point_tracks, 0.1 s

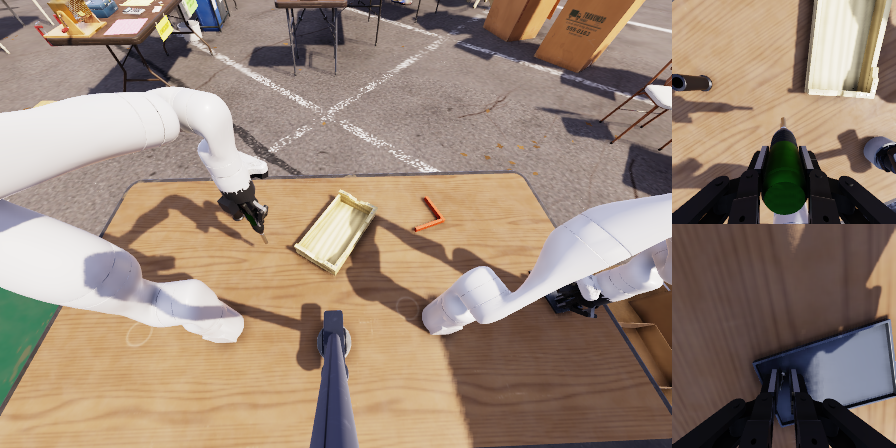R 736 249 770, 0 54 84, 14 -83 54, 12. L -230 -21 665, 1 54 84, 88 40 -27, 33. Camera 1573, 0 -54 -84
0: (598.4, 288.7, 0.669)
1: (565.7, 305.4, 0.761)
2: (562.0, 295.3, 0.779)
10: (236.6, 186.6, 0.563)
11: (259.8, 219.1, 0.658)
12: (244.8, 211.7, 0.672)

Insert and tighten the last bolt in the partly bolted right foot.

0: (598.7, 288.9, 0.669)
1: (565.3, 305.5, 0.761)
2: (562.9, 295.6, 0.778)
10: (236.5, 186.4, 0.563)
11: (258.3, 218.3, 0.658)
12: (246.1, 212.3, 0.670)
